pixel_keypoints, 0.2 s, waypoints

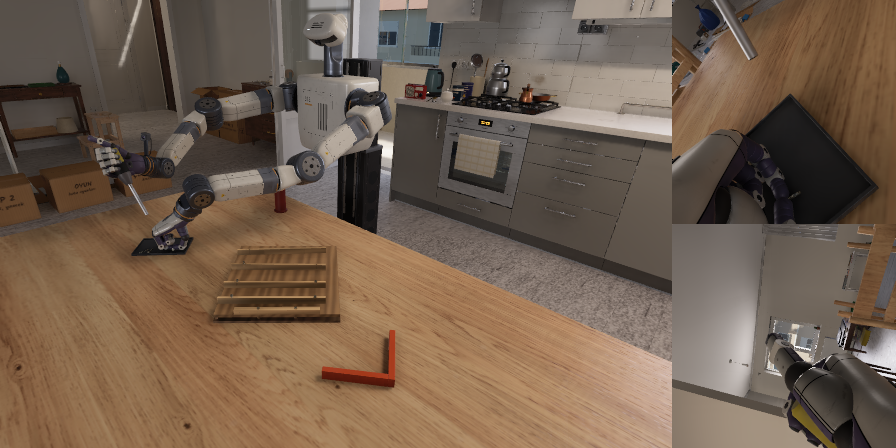R -613 -202 1062, 32 -14 -94, -91 21 -35, 0, tips 68 94 80, 21 43 84, 5 41 81, -11 39 78, -29 45 75. L -470 80 1133, -2 90 43, 100 3 -3, 0, tips 18 -41 105, 20 -54 107, 7 -45 63, -10 -43 56, -22 -42 51. Base. Camera 564, 1 -90 -43

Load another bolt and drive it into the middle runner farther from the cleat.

R284407500279387500271389500t498501501i500499496m500501495r500500494l500500498 L331481499342538499335537499t501495498i501504498m500500500r500501500l500500500
